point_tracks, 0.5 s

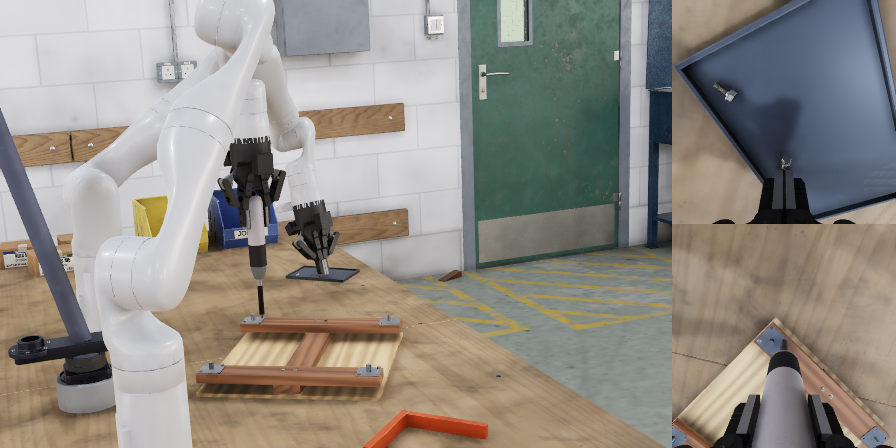R -151 -18 1768, 5 97 22, 83 -16 54, 32. L -32 95 2194, 22 98 0, 77 -17 62, 0. Camera 584, -5 -98 -21
0: (249.4, 149.6, 1.742)
1: (241.6, 215.8, 1.754)
2: (265.8, 211.4, 1.782)
10: (309.7, 213.5, 2.193)
11: (324.4, 263.4, 2.200)
12: (317.7, 265.2, 2.188)

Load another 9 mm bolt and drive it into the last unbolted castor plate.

0: (249.2, 152.7, 1.741)
1: (248.9, 217.5, 1.762)
2: (258.3, 215.8, 1.773)
10: (309.4, 214.9, 2.193)
11: (326.6, 264.2, 2.204)
12: (314.8, 267.2, 2.183)
